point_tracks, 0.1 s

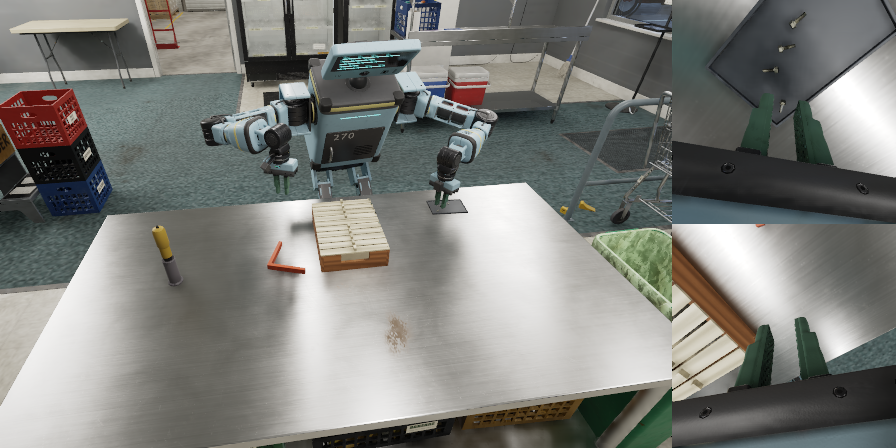R -193 -122 1407, -1 81 59, -97 -15 18, 22. L 426 -84 1590, 0 80 60, 61 47 -63, 21. Base. Camera 1681, 0 -80 -60
0: (279.0, 159.1, 1.336)
1: (287.0, 189.9, 1.403)
2: (276.1, 188.4, 1.411)
10: (444.4, 176.8, 1.519)
11: (443.4, 204.7, 1.577)
12: (435.5, 200.2, 1.603)
base: (0.000, 0.000, 0.000)

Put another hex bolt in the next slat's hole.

0: (279.0, 159.1, 1.336)
1: (287.0, 190.0, 1.403)
2: (276.0, 188.5, 1.410)
10: (444.4, 177.0, 1.519)
11: (443.1, 204.7, 1.579)
12: (435.8, 200.6, 1.603)
